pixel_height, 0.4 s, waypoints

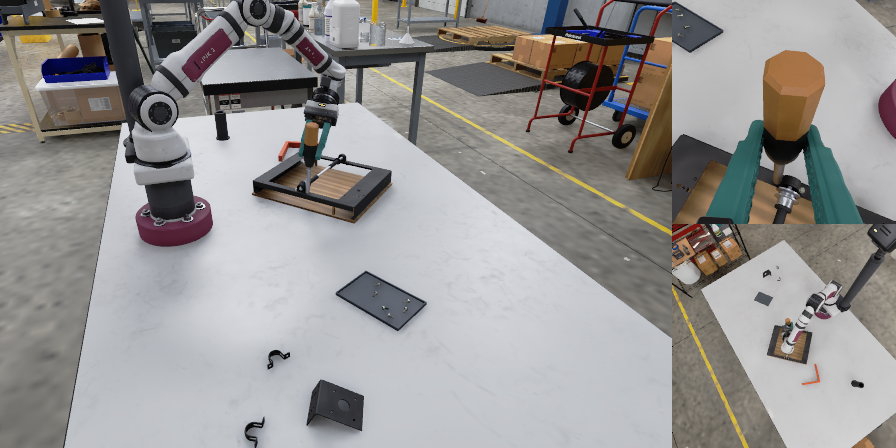R -57 419 1023, -21 59 -78, -98 -9 20, 30. Camera 575, 1 52 86, 100 -1 0

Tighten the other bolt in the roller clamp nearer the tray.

R309150161500500499470
